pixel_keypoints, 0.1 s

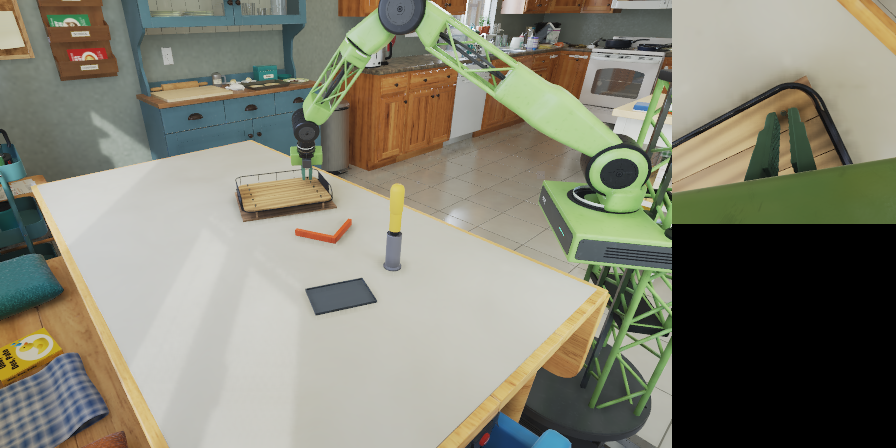R -109 -170 1537, -3 66 75, 100 -5 8, 13. Base. Camera 600, -1 -89 -47

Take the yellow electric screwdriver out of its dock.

R470394499465431499477431499
